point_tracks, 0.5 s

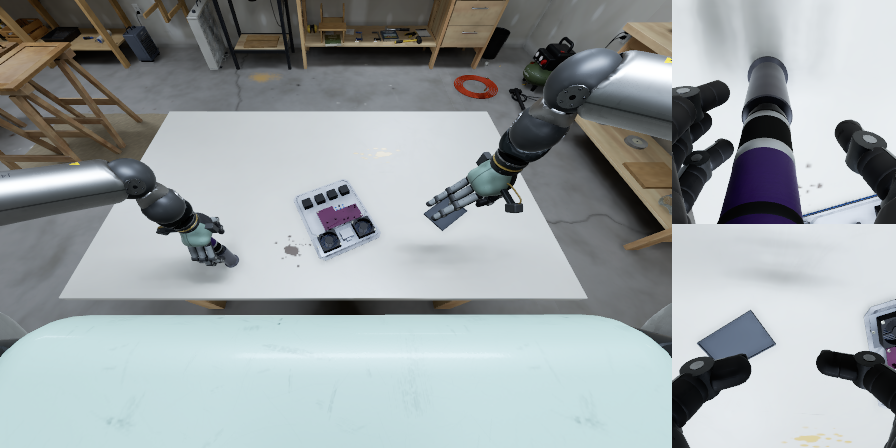R 341 -45 581, 0 50 86, -99 14 -9, 40, tips 0 -30 129, 23 103 129, 0 28 131, -23 96 135. L -367 62 690, 1 43 90, 0 -90 43, 86, tips 0 45 145, 23 -44 147, 0 -58 147, -23 -44 147. Base. Head 0 60. Camera 750, 0 -50 -87
0: (495.3, 173.6, 0.477)
1: (477.4, 204.1, 0.583)
2: (455.6, 207.3, 0.578)
3: (0.000, -0.030, 0.129)
4: (0.023, 0.103, 0.129)
5: (0.000, 0.028, 0.131)
6: (-0.023, 0.096, 0.135)
10: (193.5, 226.7, 0.582)
11: (219.9, 227.5, 0.713)
12: (211.9, 259.7, 0.667)
13: (0.000, 0.045, 0.145)
14: (0.023, -0.044, 0.147)
15: (0.000, -0.058, 0.147)
16: (-0.023, -0.044, 0.147)
base: (0.000, 0.000, 0.000)
head: (-0.002, 1.049)

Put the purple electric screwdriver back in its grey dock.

3: (0.000, -0.029, 0.130)
6: (-0.023, 0.100, 0.131)
10: (193.5, 226.8, 0.582)
11: (219.4, 229.3, 0.710)
12: (212.5, 257.8, 0.670)
13: (0.000, 0.046, 0.145)
15: (0.000, -0.045, 0.147)
